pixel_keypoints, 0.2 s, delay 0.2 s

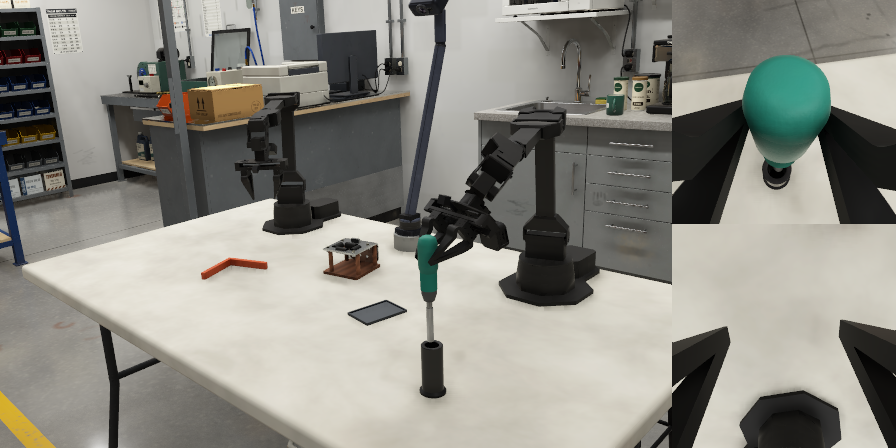R -208 -84 1917, 6 96 27, -99 2 17, 62. L 156 56 1114, -62 76 -19, -51 -21 84, 34. Camera 632, -6 -96 -28

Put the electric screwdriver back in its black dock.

R424395500441455500415456500 L634506511585579507600590515
